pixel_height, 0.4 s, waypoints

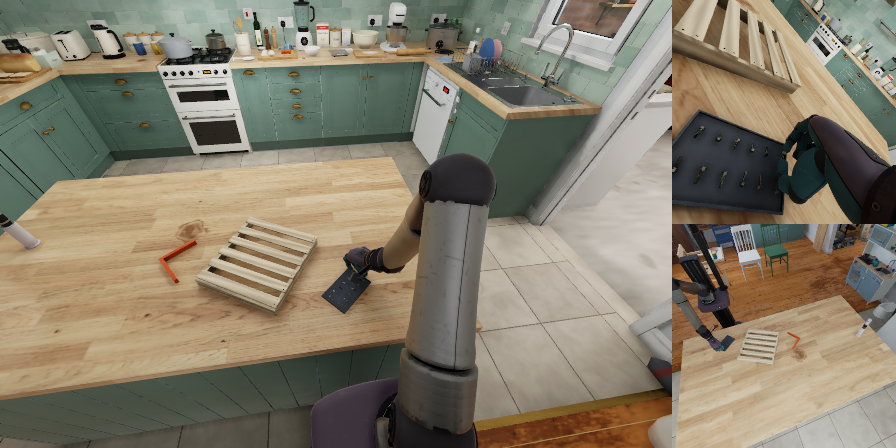R 61 761 520, -4 100 5, -60 -7 80, 4, tips 17 32 106, 18 59 108, 7 43 72, -10 41 63, -22 40 57. Base. Camera 774, 0 71 71, 100 0 0

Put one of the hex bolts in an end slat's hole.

R352262016499508499498t500501499i500499500m500500500r500500501l500500501
